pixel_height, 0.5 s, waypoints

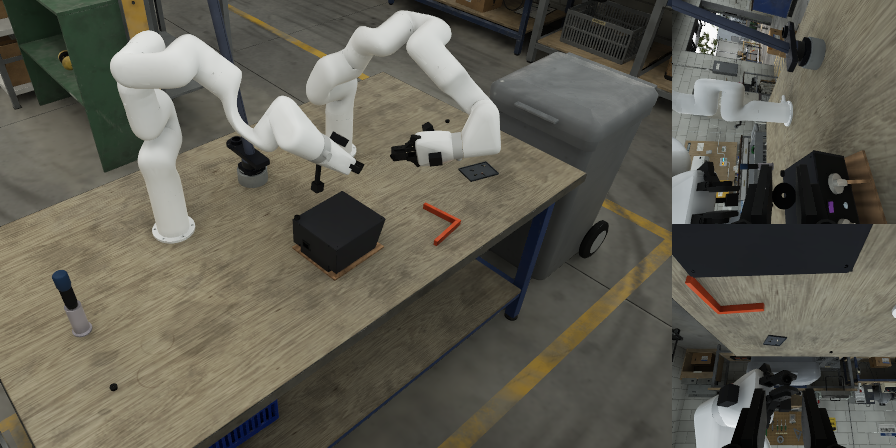R 55 913 1317, 58 64 50, -65 1 76, 25. L 201 956 1437, -97 23 11, 25 96 15, 16. Camera 1172, 1 65 76, 100 -1 0

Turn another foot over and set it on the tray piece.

R351163259500500500500 L375155249482489524494
